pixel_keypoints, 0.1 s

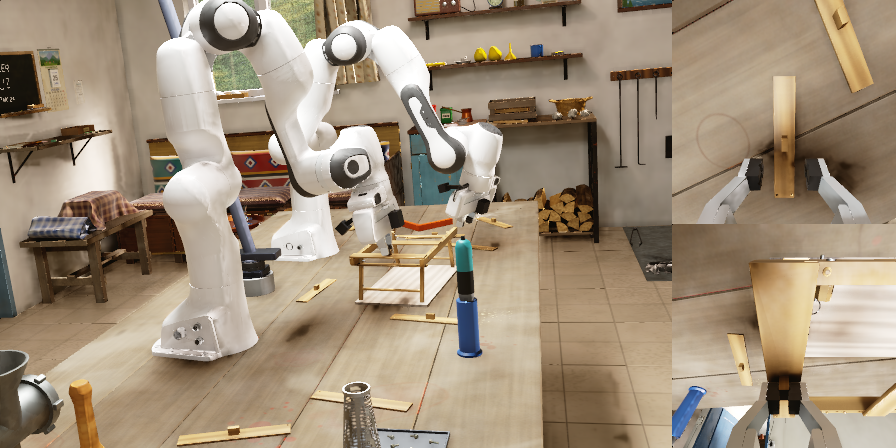R 116 56 1764, 25 96 14, 39 -23 89, 7. L 370 -9 2201, -17 89 42, 64 -23 73, 36. Camera 579, -9 -97 -22

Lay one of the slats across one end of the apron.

R536462500548538502551534499
